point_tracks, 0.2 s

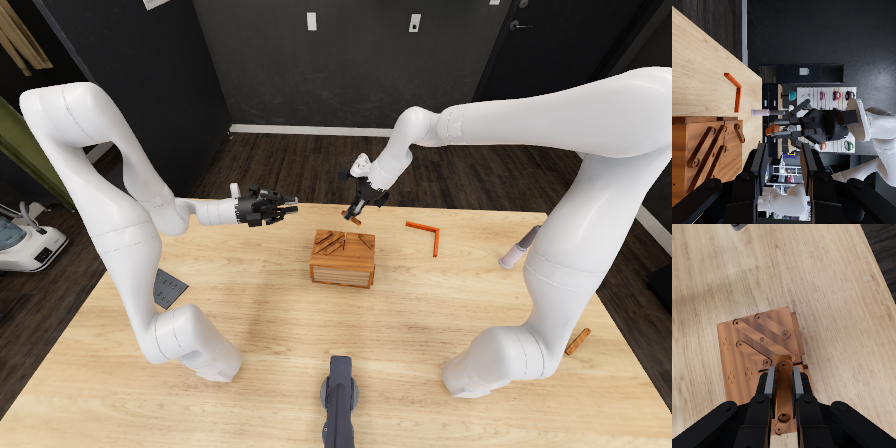R 45 -37 768, -45 56 70, 32 -63 71, 13. L -138 -54 758, 97 -11 20, 9 -63 -77, 31. Camera 1581, 0 -64 -77
0: (371.9, 184.4, 0.684)
1: (348.3, 214.1, 0.756)
2: (351.4, 207.6, 0.779)
10: (246.2, 208.8, 0.734)
11: (287.9, 198.6, 0.739)
12: (288.9, 210.4, 0.778)

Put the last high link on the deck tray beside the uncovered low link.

0: (370.6, 186.8, 0.682)
1: (350.1, 216.1, 0.761)
2: (350.6, 211.3, 0.774)
10: (243.6, 208.4, 0.737)
11: (285.3, 198.3, 0.741)
12: (286.3, 210.0, 0.780)
